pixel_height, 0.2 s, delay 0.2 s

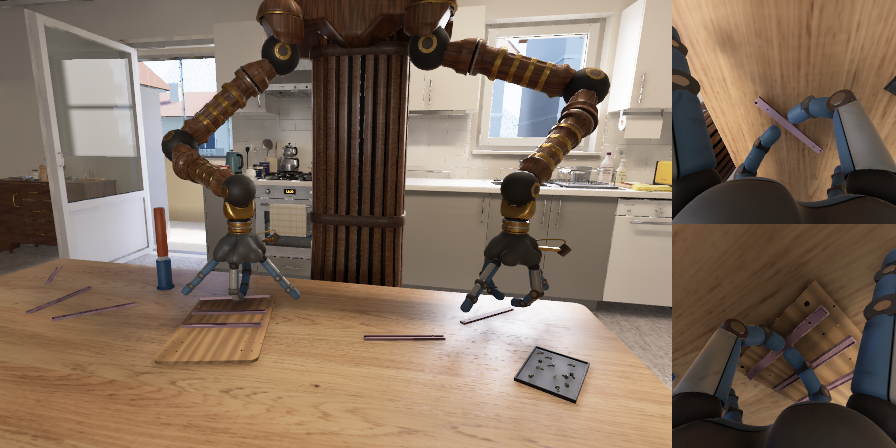R -244 389 932, -3 100 3, -1 3 -100, 5, tips 0 -12 163, 143 0 161, 0 13 163, -143 0 160. L 427 373 879, 0 100 0, 48 0 -88, 22, tips 0 21 163, 146 0 158, 0 -21 162, -146 0 158. Base. Camera 408, 0 20 98, 100 -1 0

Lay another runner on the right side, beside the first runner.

R240300012497501502498t500500499i501500499m500500500r500500499 L495311005499500500499t500498500i500500500m500502500r500500500 B500500500
